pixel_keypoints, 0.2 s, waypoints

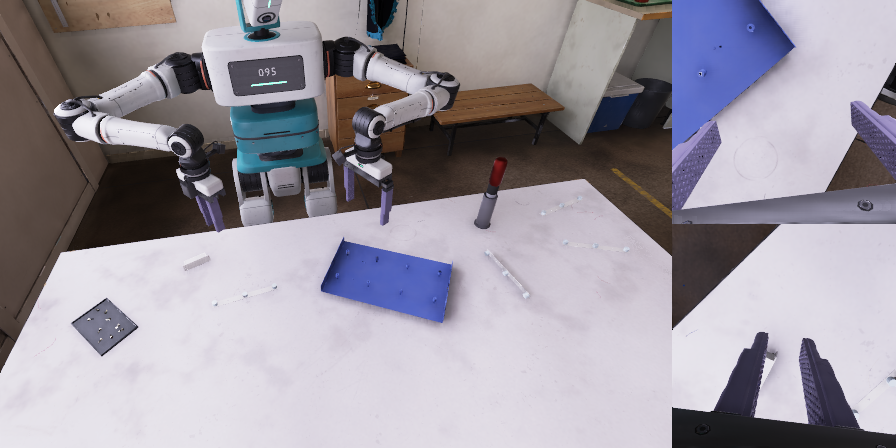R -333 -1 1038, 4 73 68, 77 41 -49, 32. L 86 -46 1054, 4 73 68, -64 -50 58, 128. Base. Camera 801, -4 -74 -68

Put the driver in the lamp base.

R347481506357522508365538502 L531421500512455500548494500
